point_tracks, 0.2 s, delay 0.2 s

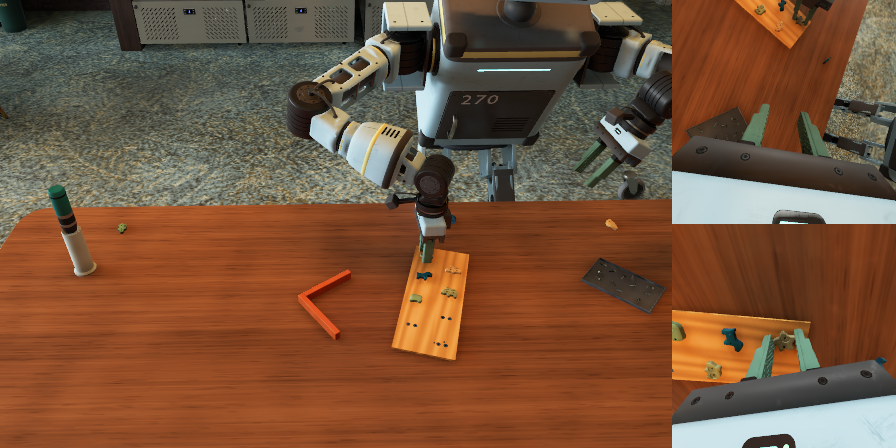R 204 64 1314, 0 78 62, -6 -62 78, 29. L 525 -105 1210, -50 68 53, -17 -68 71, 40. Base. Camera 893, 0 -78 -63
0: (429.7, 209.3, 1.239)
1: (426.5, 258.5, 1.295)
2: (422.7, 244.2, 1.333)
10: (629.6, 129.1, 1.146)
11: (578.6, 164.3, 1.232)
12: (592.4, 182.2, 1.189)
base: (0.000, 0.000, 0.000)

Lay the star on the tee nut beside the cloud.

0: (429.7, 209.7, 1.240)
1: (427.0, 261.1, 1.290)
2: (422.1, 242.4, 1.340)
10: (646.7, 129.0, 1.146)
11: (594.5, 164.1, 1.232)
12: (608.9, 182.0, 1.189)
